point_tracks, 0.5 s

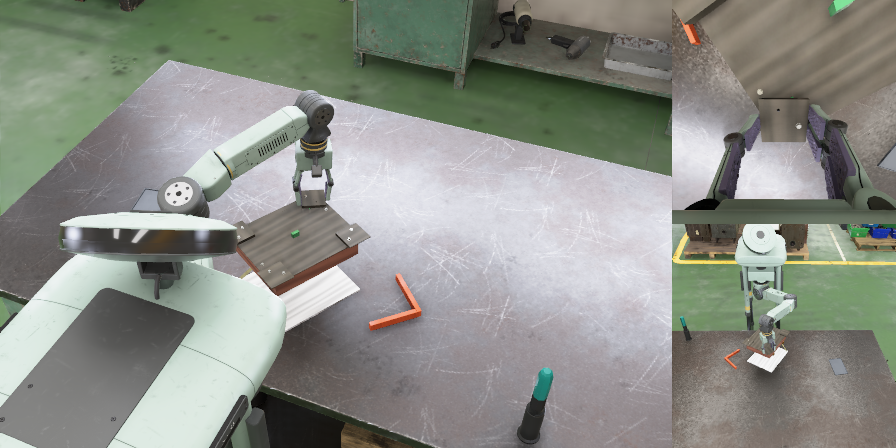R -56 -73 1883, -3 74 67, -99 6 -11, 58. Base. Camera 1448, -1 -73 -69
0: (312.5, 153.7, 1.802)
1: (327.9, 192.2, 1.887)
2: (296.0, 193.8, 1.879)
base: (0.000, 0.000, 0.000)

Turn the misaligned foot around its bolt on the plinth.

0: (311.7, 154.9, 1.802)
1: (325.3, 192.7, 1.887)
2: (298.7, 194.5, 1.881)
